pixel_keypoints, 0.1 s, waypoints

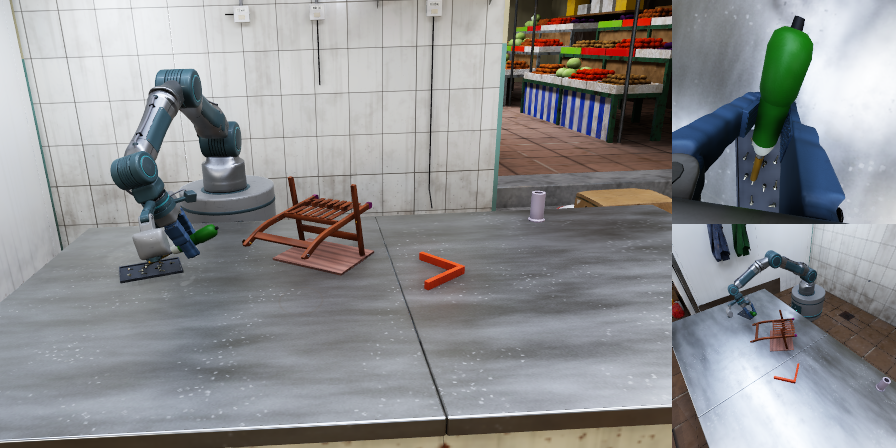R -356 67 1338, 37 75 56, 10 56 -82, 25. Base. Camera 534, -3 -95 -32

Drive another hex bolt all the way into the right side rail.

R328488502355539494354546509 B500500500
